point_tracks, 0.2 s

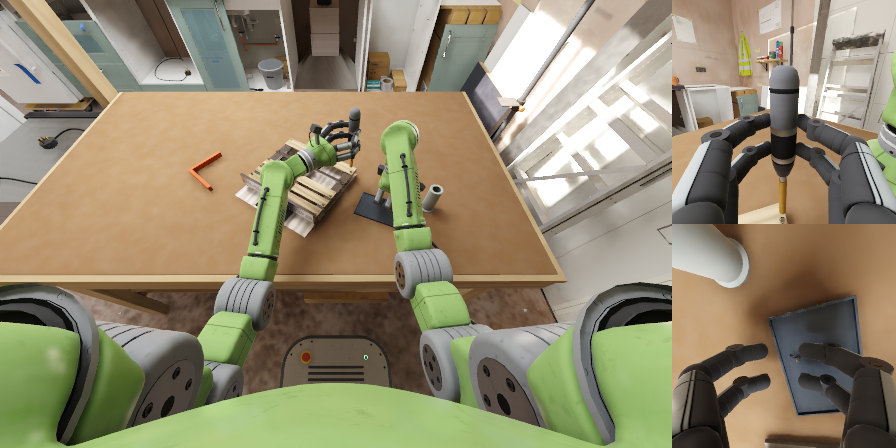R 182 -80 764, 13 47 87, -60 74 -31, 30, tips 18 -23 131, 18 23 131, -18 23 131, -18 -23 131. L 47 -259 671, 77 -56 32, 64 66 -39, 23, tips 19 19 146, 18 -20 146, -18 -20 146, -18 20 145. Base. Head 0 58. Camera 1388, 0 -53 -85
0: (393.6, 175.2, 0.659)
1: (394.1, 193.5, 0.772)
2: (386.2, 204.2, 0.757)
3: (0.018, -0.023, 0.131)
4: (0.018, 0.023, 0.131)
5: (-0.018, 0.023, 0.131)
6: (-0.018, -0.023, 0.131)
10: (318.5, 152.4, 0.633)
11: (356.2, 137.2, 0.663)
12: (346.2, 129.6, 0.680)
13: (0.019, 0.019, 0.146)
14: (0.018, -0.020, 0.146)
15: (-0.018, -0.020, 0.146)
16: (-0.018, 0.020, 0.145)
base: (0.000, 0.000, 0.000)
head: (0.000, 1.011)

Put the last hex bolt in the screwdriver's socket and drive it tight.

0: (392.9, 175.8, 0.657)
1: (392.6, 191.4, 0.773)
2: (390.0, 204.2, 0.754)
10: (318.5, 152.3, 0.632)
11: (354.6, 135.7, 0.665)
12: (348.0, 130.7, 0.676)
13: (0.018, -0.011, 0.130)
14: (0.018, 0.024, 0.118)
15: (-0.018, 0.023, 0.120)
16: (-0.018, -0.022, 0.119)
